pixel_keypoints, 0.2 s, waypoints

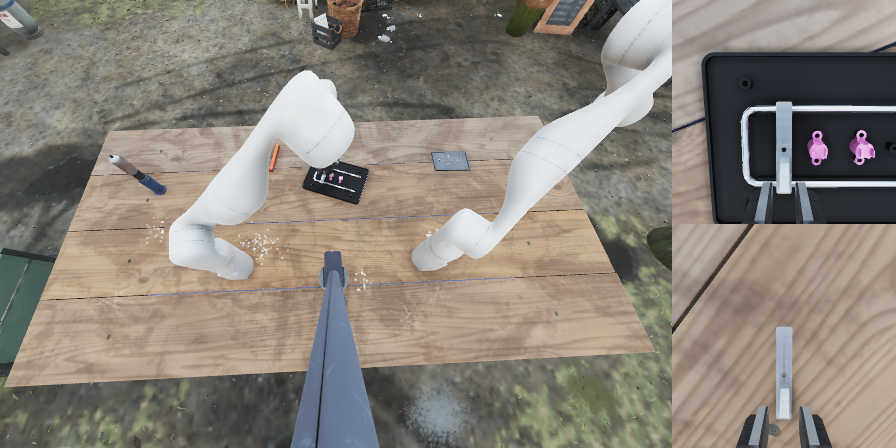R 738 -196 869, 0 36 93, 68 69 -26, 22. L -53 -209 856, -1 38 93, 95 30 -12, 16. Camera 800, 0 -36 -93

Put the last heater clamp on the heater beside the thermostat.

R716393500683418500693428500 L483384496490418497481414496
